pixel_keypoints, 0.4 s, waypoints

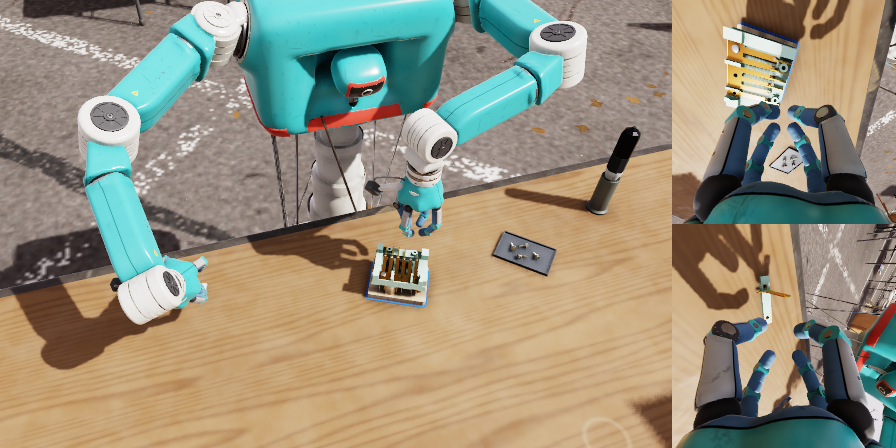R -269 98 1062, 1 -2 100, 72 -70 -3, 42, tips 0 -33 124, 23 0 124, 0 23 124, -23 0 124. L 150 5 1101, -1 69 72, -78 -46 43, 17, tips 0 15 123, 15 0 123, 0 -15 123, -15 0 123. Base. Camera 922, 1 -69 -72

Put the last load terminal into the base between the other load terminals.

R334591500346588500360568500t500515497i483500495m500483495r517500495 L591428499575494498592505500t500500500i500500500m500500500r500500500
